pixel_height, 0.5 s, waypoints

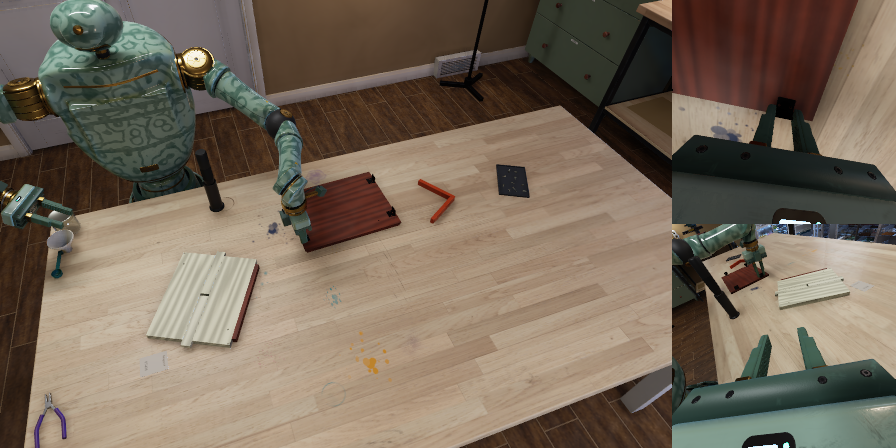R -740 865 809, 92 38 -10, -11 0 -99, 38. L -115 1000 855, 7 100 3, 35 0 -94, 23. Base. Camera 1030, -1 74 67, 100 1 0

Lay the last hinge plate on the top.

R062217166500500500500 L299231048498500505477
